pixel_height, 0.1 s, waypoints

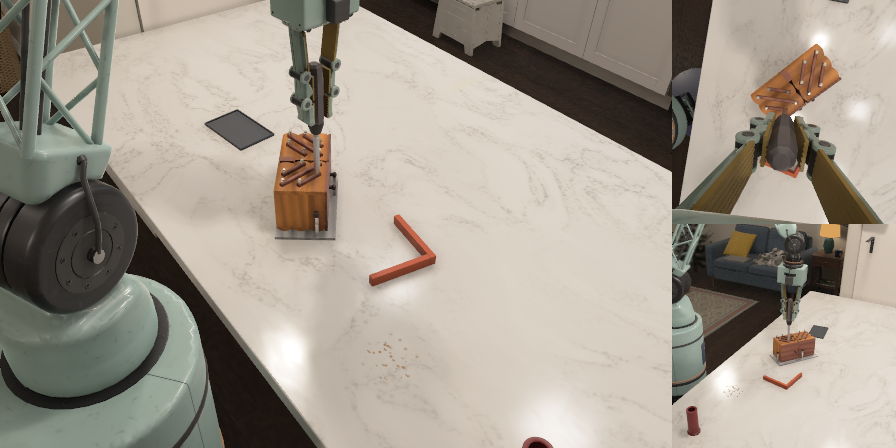R -37 568 977, -2 100 0, 72 2 69, 28. Base. Camera 822, 0 65 76, 100 0 0

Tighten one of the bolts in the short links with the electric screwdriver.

R314107251500499500472 B500500500
